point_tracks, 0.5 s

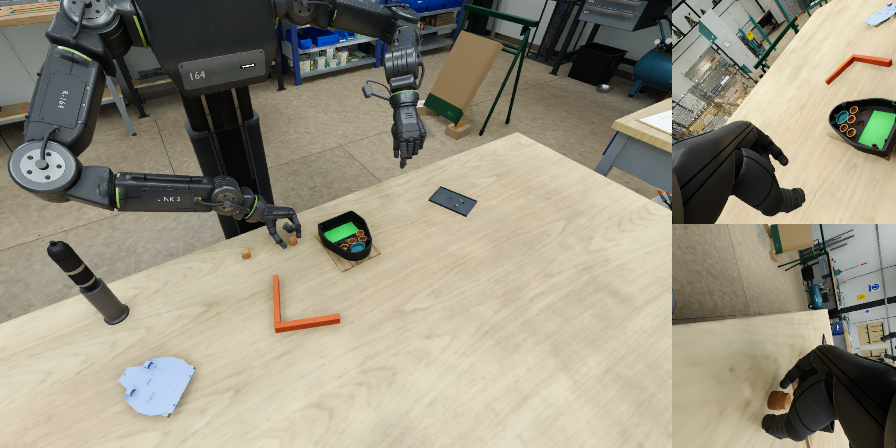R -113 38 829, 37 86 36, 69 -51 51, 21, tips 13 16 105, 13 62 105, 6 37 62, -9 33 55, -18 32 50. L 150 -154 780, 1 71 70, -16 -69 70, 18, tips 13 -18 104, 12 -61 105, 5 -37 62, -8 -34 56, -18 -33 50. Base. Camera 617, -1 -72 -70
0: (268.8, 195.7, 0.786)
1: (283.7, 242.5, 0.818)
2: (296.2, 233.8, 0.839)
3: (0.013, 0.016, 0.105)
4: (0.013, 0.062, 0.105)
5: (0.006, 0.037, 0.062)
6: (-0.009, 0.033, 0.055)
7: (-0.018, 0.032, 0.050)
10: (405.4, 109.5, 0.696)
11: (396.1, 153.5, 0.794)
12: (400.9, 162.5, 0.767)
13: (0.013, -0.018, 0.104)
14: (0.012, -0.061, 0.105)
15: (0.005, -0.037, 0.062)
16: (-0.008, -0.034, 0.056)
17: (-0.018, -0.033, 0.050)
base: (0.000, 0.000, 0.000)

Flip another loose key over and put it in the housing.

0: (268.9, 195.6, 0.786)
1: (285.6, 241.2, 0.821)
2: (294.6, 234.9, 0.836)
3: (0.013, 0.024, 0.105)
4: (0.013, 0.055, 0.105)
7: (-0.018, 0.032, 0.049)
10: (405.4, 109.5, 0.696)
11: (396.0, 153.6, 0.793)
12: (400.8, 162.4, 0.767)
13: (0.013, -0.018, 0.105)
15: (0.005, -0.036, 0.062)
